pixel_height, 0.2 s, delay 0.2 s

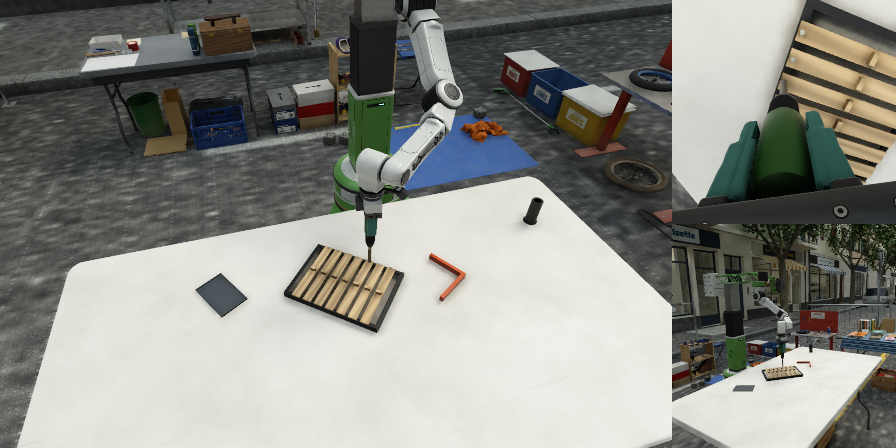R 81 849 899, 0 100 0, 7 0 -100, 37. Base. Camera 1032, -2 68 73, 100 3 0

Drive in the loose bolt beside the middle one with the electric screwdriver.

R376225183499500515463 B500500500
